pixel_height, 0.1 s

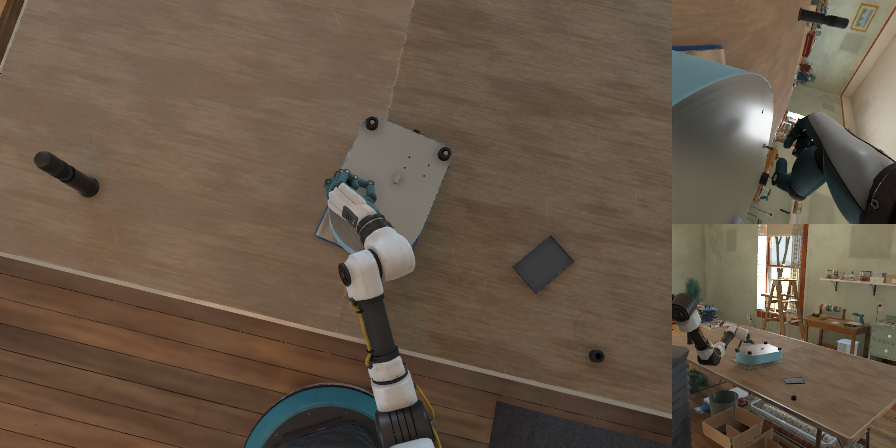R 39 1139 324, 20 47 86, -97 -1 23, 7, tips 18 31 107, 18 63 107, 6 44 74, -10 40 66, -21 39 59. Base. Camera 1259, 0 98 19, 100 0 0

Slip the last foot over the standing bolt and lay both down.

R353173134491500502500t500501500i500500500m500500500r500500500l500500500 B500500500
